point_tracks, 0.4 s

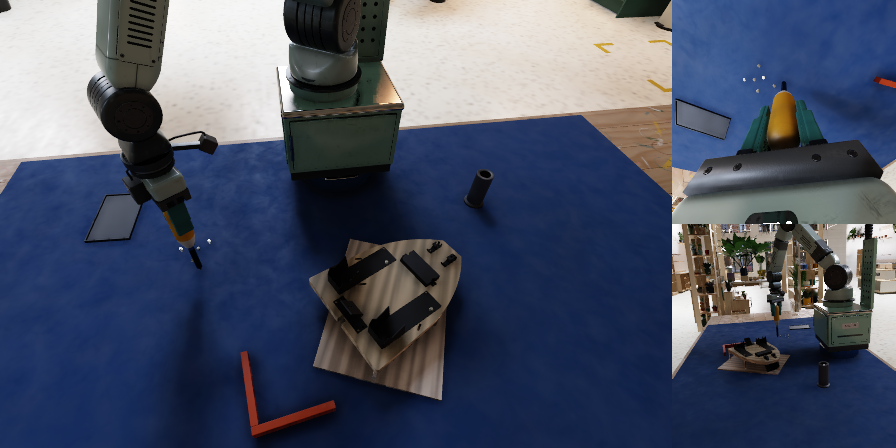R -280 -8 632, -3 66 75, 68 57 -47, 35. Camera 633, 2 -66 -75
0: (152.7, 166.0, 0.541)
1: (169.7, 210.1, 0.645)
2: (184.2, 227.5, 0.619)

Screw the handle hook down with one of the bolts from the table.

0: (151.6, 164.1, 0.538)
1: (173.3, 214.1, 0.633)
2: (178.6, 220.6, 0.624)
